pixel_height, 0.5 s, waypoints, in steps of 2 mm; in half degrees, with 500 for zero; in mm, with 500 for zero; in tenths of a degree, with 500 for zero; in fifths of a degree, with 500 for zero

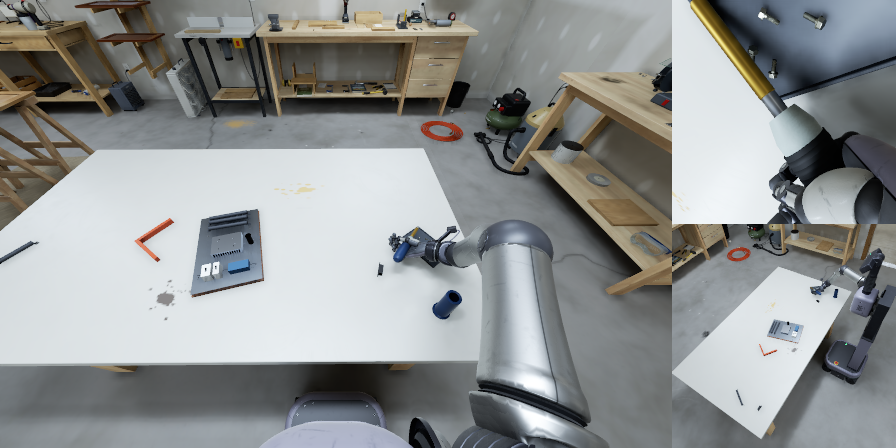R 195 606 467, -74 -17 65, -24 97 -3, 0, tips 14 55 98, 17 60 105, 4 33 102, -11 47 102. Base. Head 0 50. Camera 1432, 0 76 65, 100 0 0

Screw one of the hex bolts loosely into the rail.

R396232415506504511500t503517489i500494499m501494496r500497498 B500500500
